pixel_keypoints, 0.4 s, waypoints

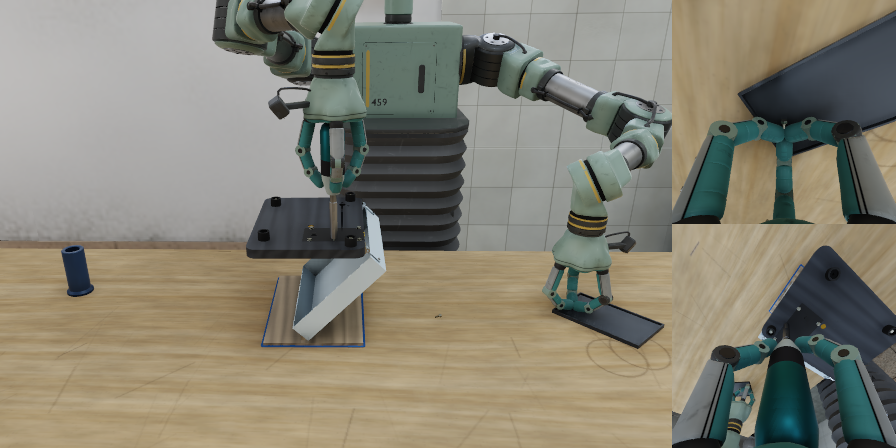R -2 -65 834, 1 93 36, -9 -35 93, 23, tips 0 -17 146, 19 12 146, -16 9 146. L 416 150 1000, 0 93 37, 69 27 -67, 0, tips 0 9 131, 7 -4 131, -7 -4 130. Base. Camera 515, -1 -93 -37

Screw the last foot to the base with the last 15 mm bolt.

R497310501498437508496429492t501527484i468479475m529483478 L745522494739617497731613493t500498500i498501498m501501499 B500499500
